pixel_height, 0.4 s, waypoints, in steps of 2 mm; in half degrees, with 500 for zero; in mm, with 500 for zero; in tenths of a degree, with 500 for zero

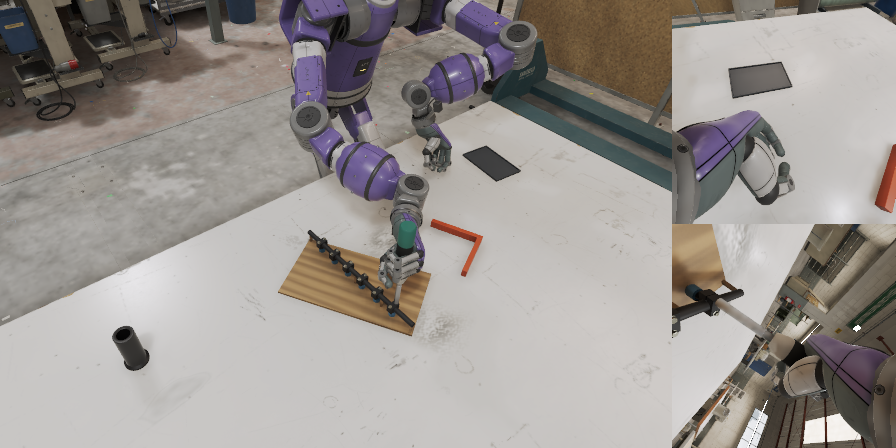R 79 665 554, -77 3 -64, 64 3 -77, 0, tips 35 64 103, 20 38 68, 6 37 67, -10 35 60. L 281 795 1038, -13 76 -63, -79 -47 -40, 4, tips 17 -33 107, 18 -60 108, 6 -43 74, -10 -40 66. Base. Camera 1596, 0 69 72, 100 -1 0

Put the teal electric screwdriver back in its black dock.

R376277464500500501500t499501499i501508489m499508493r500509493 L434172400500500500499t500499500i500501500m500500500r500500500 B500500500
